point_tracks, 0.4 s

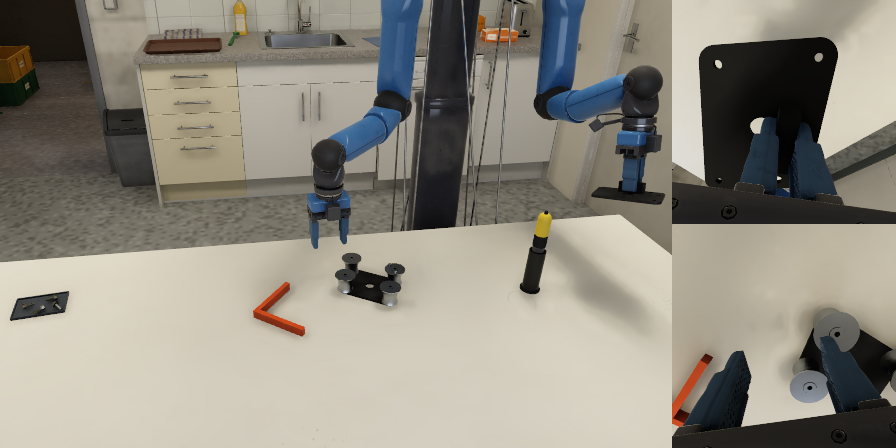R -17 39 1351, 0 87 50, 96 -14 25, 62. L 670 -88 1241, 3 97 26, 76 -19 62, 16. Base. Camera 802, 1 -87 -49
0: (327.8, 195.2, 1.291)
1: (311.9, 241.2, 1.340)
2: (343.9, 236.2, 1.361)
10: (636.6, 130.4, 1.210)
11: (634.3, 182.8, 1.252)
12: (627.6, 185.2, 1.230)
base: (0.000, 0.000, 0.000)

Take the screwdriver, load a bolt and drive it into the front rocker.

0: (327.6, 195.3, 1.291)
1: (311.7, 241.3, 1.340)
2: (343.7, 236.3, 1.361)
10: (636.3, 129.1, 1.210)
11: (632.6, 182.1, 1.246)
12: (628.9, 183.3, 1.234)
base: (-0.001, -0.074, -0.002)
